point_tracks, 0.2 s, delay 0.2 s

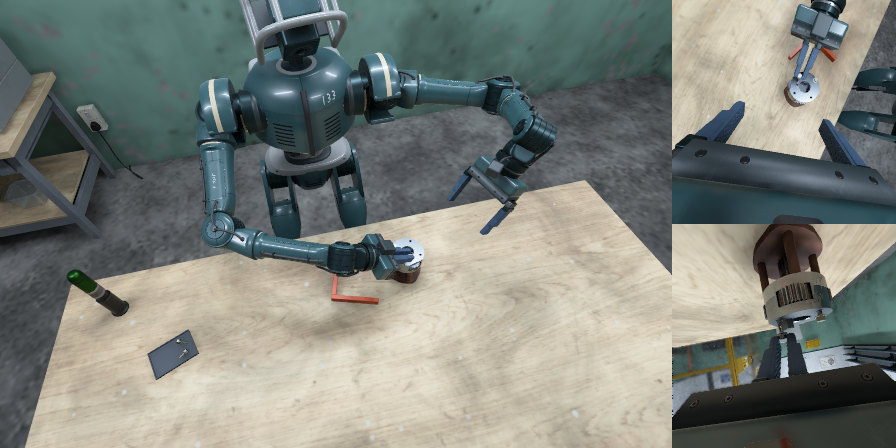R 186 82 896, 84 2 55, -36 -73 58, 10. L 310 -27 797, -40 72 57, -45 -70 55, 104. Base. Camera 907, -5 -60 -80
0: (370.3, 255.6, 0.830)
1: (408.8, 258.9, 0.887)
2: (403.3, 249.8, 0.905)
10: (503.0, 169.7, 0.728)
11: (450.9, 193.9, 0.831)
12: (486.8, 230.2, 0.762)
base: (0.000, 0.000, 0.000)

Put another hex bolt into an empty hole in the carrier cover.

0: (364.1, 263.4, 0.849)
1: (405.7, 258.9, 0.892)
2: (402.1, 252.8, 0.904)
